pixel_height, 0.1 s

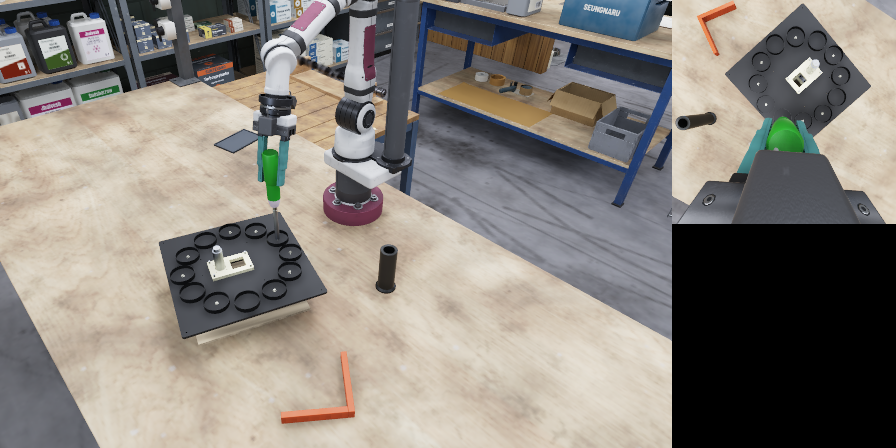R -135 551 875, -10 96 -26, -92 0 38, 34. Camera 810, 0 61 79, 100 -1 0

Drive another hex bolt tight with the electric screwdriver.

R270179255500500500490
